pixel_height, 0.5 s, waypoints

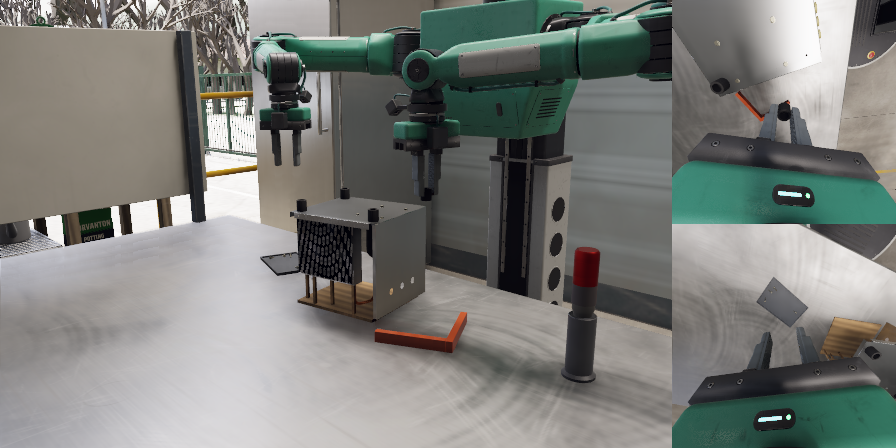R -119 187 1406, 0 100 0, 95 0 -32, 36. L 159 201 1079, 0 100 0, 92 0 40, 19. Camera 438, -1 24 97, 100 3 0

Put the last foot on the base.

R286160250500500500500 L413188223501523500482
